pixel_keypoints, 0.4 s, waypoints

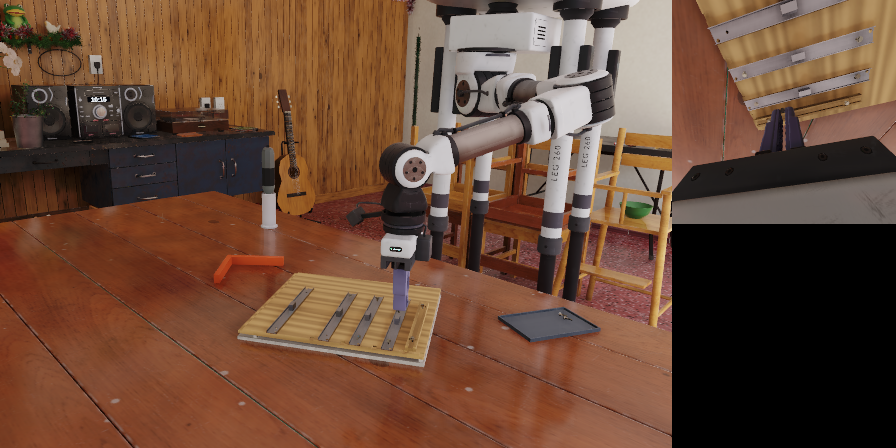R 106 126 909, 0 96 27, 30 -26 92, 6. Base. Camera 439, 2 -96 -27

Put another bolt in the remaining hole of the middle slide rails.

R532526475504626487508618483 B500500500
